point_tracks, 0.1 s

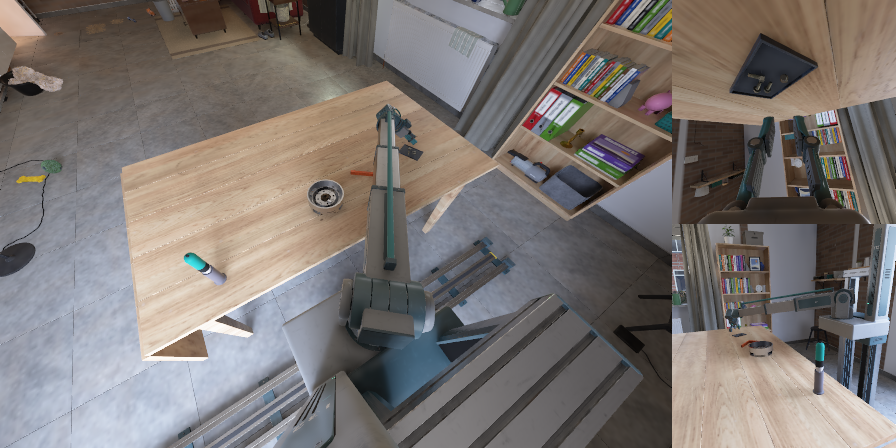R 400 -441 1165, 75 25 61, -6 -90 44, 24. Base. Camera 844, 0 -52 -85
0: (398.8, 126.3, 1.091)
1: (412.9, 141.3, 1.155)
2: (411.1, 135.1, 1.174)
base: (0.000, 0.000, 0.000)

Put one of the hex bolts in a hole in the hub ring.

0: (394.4, 132.5, 1.117)
1: (411.2, 143.2, 1.173)
2: (408.6, 137.9, 1.192)
